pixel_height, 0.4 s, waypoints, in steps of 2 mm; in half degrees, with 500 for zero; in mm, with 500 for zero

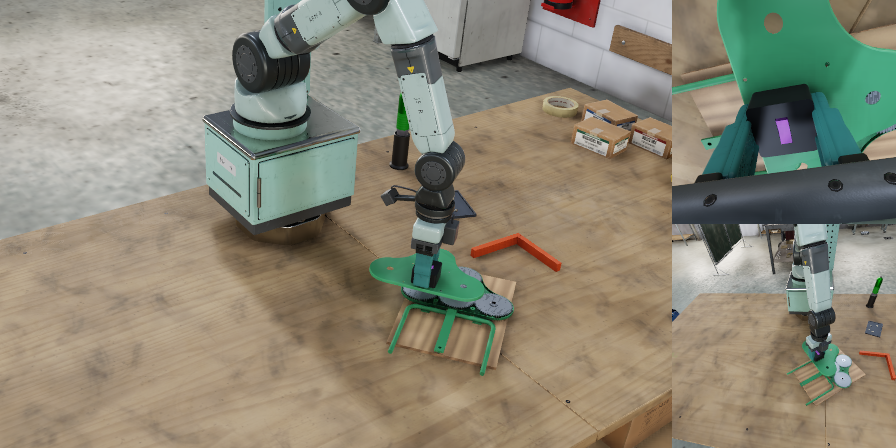R 212 885 1296, 0 100 0, 34 0 94, 48. Camera 1736, 3 52 85, 100 -5 0

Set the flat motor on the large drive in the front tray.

R457277413500496500490
